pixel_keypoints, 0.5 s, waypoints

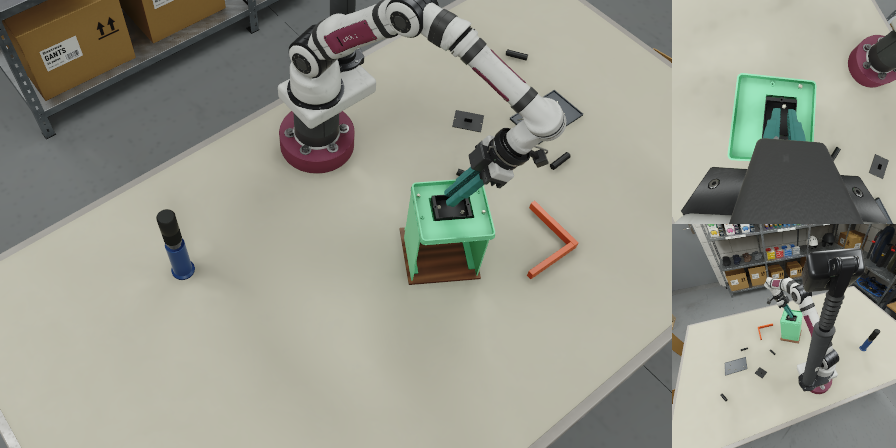R 216 -52 1415, -51 48 71, -9 -85 51, 10. Camera 2135, 0 -54 -84

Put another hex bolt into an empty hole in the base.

R688308539659385536652365538
